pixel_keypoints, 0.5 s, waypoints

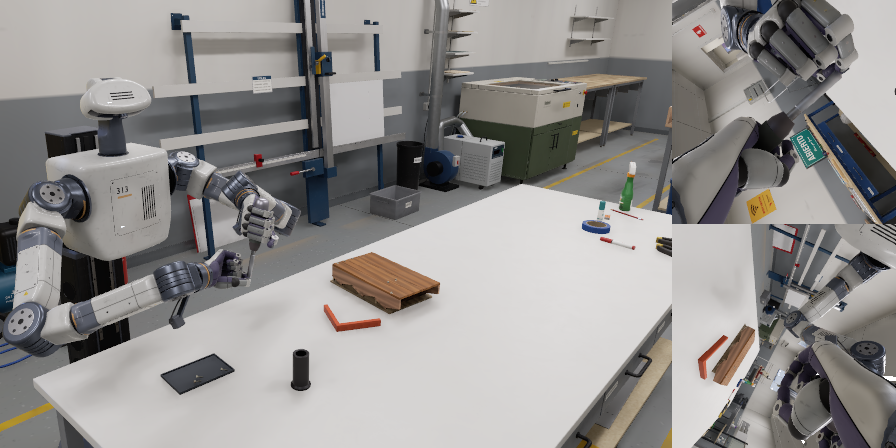R -200 129 1381, 90 15 41, -35 -32 88, 0, tips 19 41 106, 19 54 107, 6 44 66, -10 42 59, -21 40 53. L -125 30 1330, 87 37 -32, 45 -34 83, 0, tips 35 -64 103, 20 -39 66, 5 -37 66, -9 -31 64, -22 -30 63. Base. Camera 815, 3 -94 -33

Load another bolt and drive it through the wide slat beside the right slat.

R366571500416582500415577500t499503499i500498499m500500500r500500499l500500500 L397494475446508526447515526t500498500i501494492m499492494r498489492l499489485 B500500500
